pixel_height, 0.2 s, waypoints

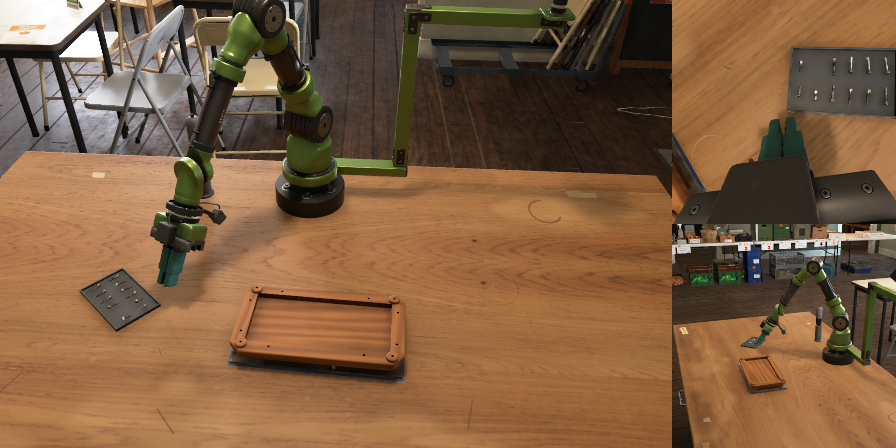R -319 776 818, -27 86 -44, -85 0 52, 6. Camera 830, 1 61 79, 100 -1 0

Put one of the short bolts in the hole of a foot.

R175275055505496496494
